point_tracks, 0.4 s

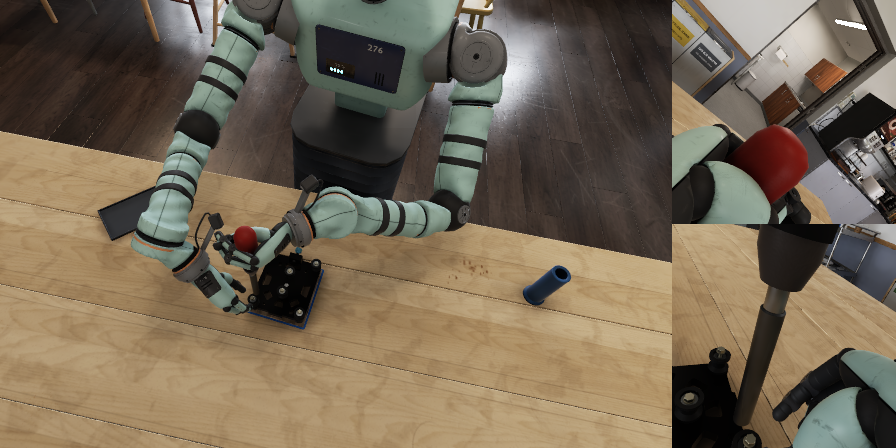R -177 143 749, 33 32 89, 46 76 -45, 14, tips 13 20 105, 13 58 105, 6 36 60. L -184 26 599, -98 -19 -8, 13 -88 45, 0, tips 13 -48 96, 16 -30 99, 4 -31 98. Base. Camera 1554, 7 -54 -84
0: (205.2, 285.8, 0.642)
1: (240.8, 289.5, 0.756)
2: (247.1, 304.6, 0.741)
3: (0.013, 0.020, 0.105)
4: (0.013, 0.058, 0.105)
5: (0.006, 0.036, 0.060)
10: (292.4, 254.4, 0.608)
11: (217.7, 234.3, 0.603)
12: (214.1, 245.9, 0.594)
13: (0.013, -0.048, 0.096)
14: (0.016, -0.030, 0.099)
15: (0.004, -0.031, 0.098)
base: (0.000, 0.000, 0.000)

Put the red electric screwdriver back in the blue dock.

0: (198.1, 286.4, 0.641)
1: (234.9, 290.5, 0.755)
2: (240.7, 305.9, 0.739)
3: (0.013, 0.020, 0.104)
5: (0.006, 0.037, 0.062)
10: (284.9, 255.2, 0.605)
11: (209.7, 235.7, 0.601)
12: (206.1, 247.4, 0.592)
13: (0.021, -0.065, 0.086)
14: (0.014, -0.014, 0.087)
15: (0.004, -0.031, 0.097)
